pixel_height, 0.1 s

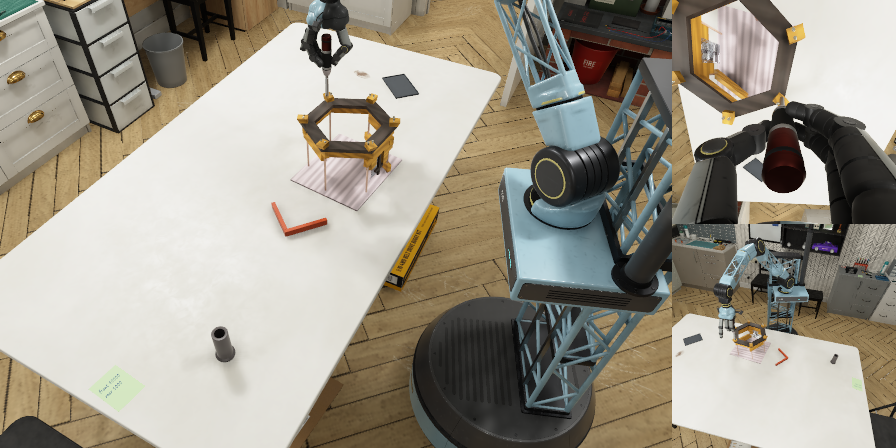R -24 818 1441, -3 100 0, -91 -3 41, 15, tips 0 -23 174, 30 10 175, 0 15 177, -30 95 176. Base. Camera 1154, 0 73 68, 100 0 0

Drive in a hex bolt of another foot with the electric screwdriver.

R327057333500500500485t500520491i500490496m500479490r500500500 B500500500
